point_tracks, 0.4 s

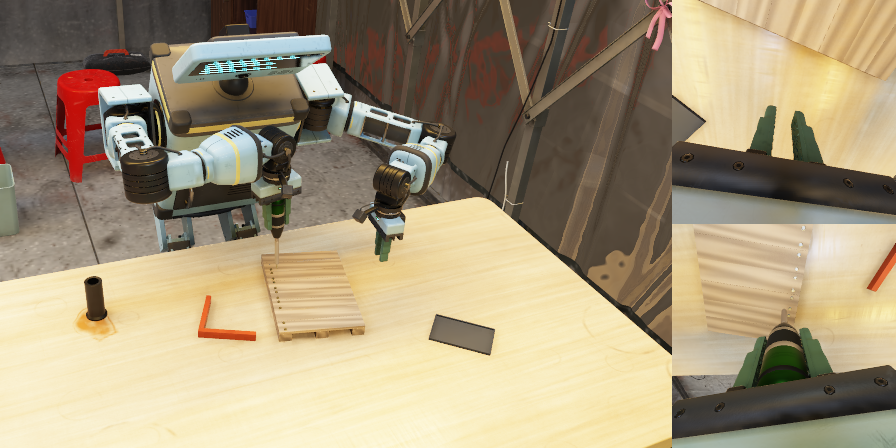R -143 -6 1780, -4 83 55, -83 28 -48, 37. L 114 74 1843, -9 84 53, -34 -53 78, 20. Base. Camera 1150, 9 -84 -54
0: (275.3, 177.3, 1.714)
1: (286.0, 217.0, 1.794)
2: (265.4, 223.7, 1.766)
10: (386.3, 211.7, 1.779)
11: (377.3, 248.1, 1.858)
12: (383.6, 257.0, 1.827)
base: (0.000, 0.000, 0.000)

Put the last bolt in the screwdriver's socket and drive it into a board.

0: (274.1, 174.1, 1.748)
1: (276.0, 216.1, 1.817)
2: (268.3, 217.5, 1.809)
10: (397.0, 198.3, 1.811)
11: (387.9, 234.4, 1.891)
12: (393.6, 243.0, 1.860)
